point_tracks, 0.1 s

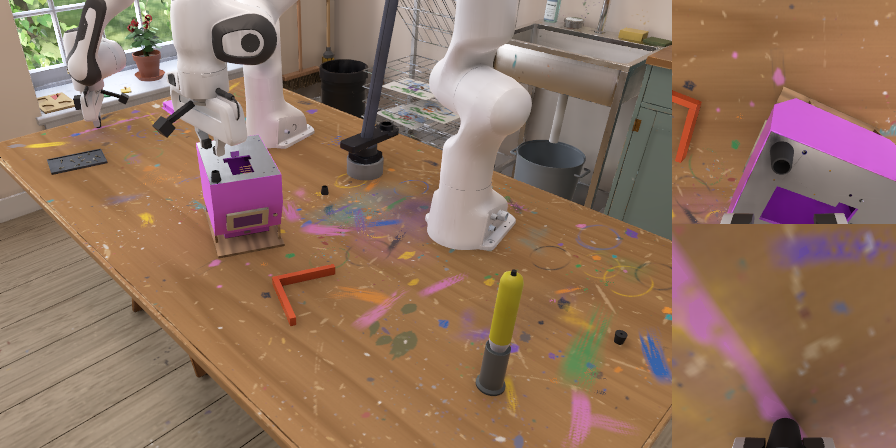R -757 -328 1828, -1 84 54, 22 52 -82, 19. L -240 -152 1118, 0 84 54, -69 -39 61, 30. Camera 735, 0 -84 -54
0: (87.7, 82.6, 1.763)
1: (96.9, 117.2, 1.844)
2: (95.5, 121.8, 1.812)
10: (203.7, 84.5, 1.053)
11: (204.2, 140.7, 1.133)
12: (218.6, 148.7, 1.102)

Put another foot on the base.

0: (86.3, 77.3, 1.753)
1: (95.3, 113.4, 1.826)
2: (94.5, 115.7, 1.809)
10: (203.8, 84.5, 1.053)
11: (204.2, 140.6, 1.133)
12: (218.6, 148.7, 1.102)
